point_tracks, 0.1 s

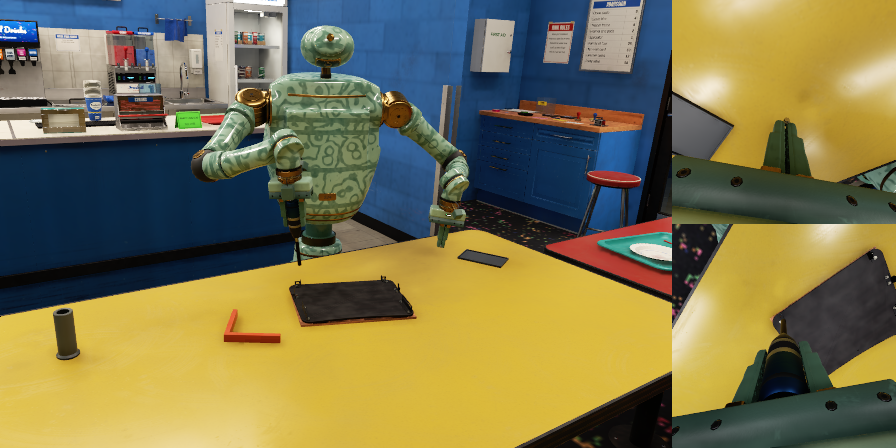R -113 -7 1499, 7 92 39, 99 -1 -16, 36. L 347 64 1821, -14 93 33, -98 -16 5, 2. Base. Camera 661, 3 -95 -30
0: (288.9, 178.5, 1.453)
1: (283.5, 220.6, 1.504)
2: (303.7, 220.3, 1.495)
10: (447.5, 208.0, 1.781)
11: (436.8, 241.7, 1.822)
12: (443.3, 242.8, 1.821)
base: (0.000, 0.000, 0.000)

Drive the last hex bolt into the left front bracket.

0: (280.3, 178.4, 1.428)
1: (288.8, 217.6, 1.492)
2: (295.8, 216.7, 1.488)
10: (435.2, 208.9, 1.761)
11: (423.9, 243.3, 1.795)
12: (430.0, 244.7, 1.793)
